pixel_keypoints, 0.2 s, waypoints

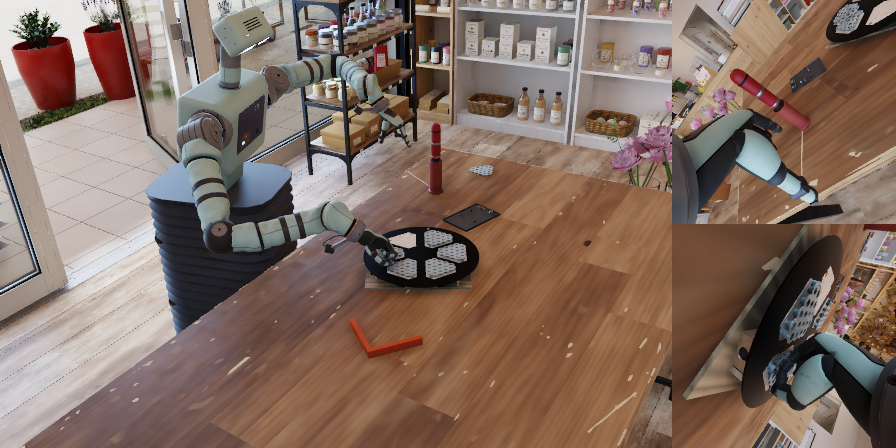R 144 108 1786, 51 78 -38, 73 -16 66, 0, tips 15 34 90, 16 45 91, 5 37 57. L 194 -265 2249, 7 87 49, -88 -18 45, 61, tips 13 11 103, 13 -89 104, 5 -37 62. Base. Camera 1007, -7 -87 -48

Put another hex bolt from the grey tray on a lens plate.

R528509501550563499558560502t500502499i500499499m500500500 L557326500546375501570380499t500500500i500500500m500500500 B500500500
